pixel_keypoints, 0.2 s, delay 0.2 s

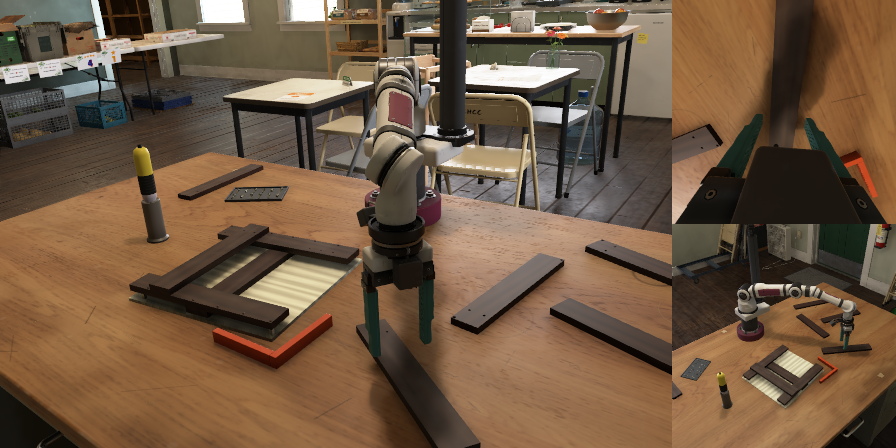R 86 155 793, 7 92 38, -95 18 -26, 62. Camera 506, -7 -92 -38

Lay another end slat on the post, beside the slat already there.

R561580513
